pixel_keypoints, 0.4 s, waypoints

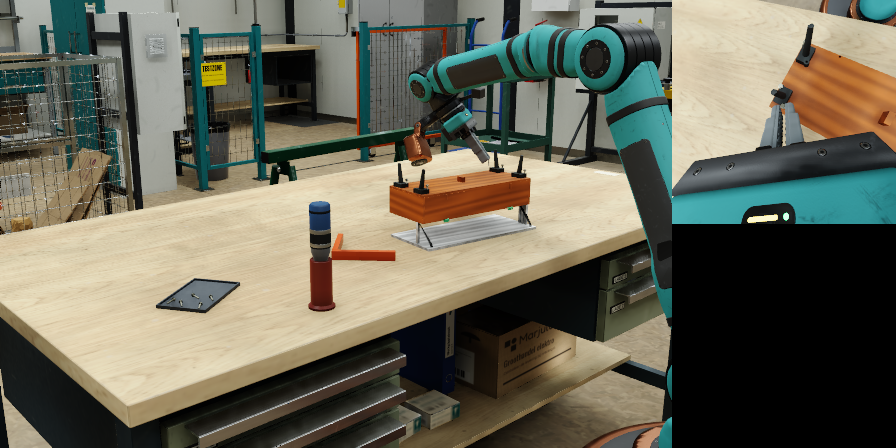R 355 -161 1907, 58 81 2, -33 25 -91, 6. Camera 505, -2 -96 -26

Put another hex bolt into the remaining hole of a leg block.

R619339500648398498647401501
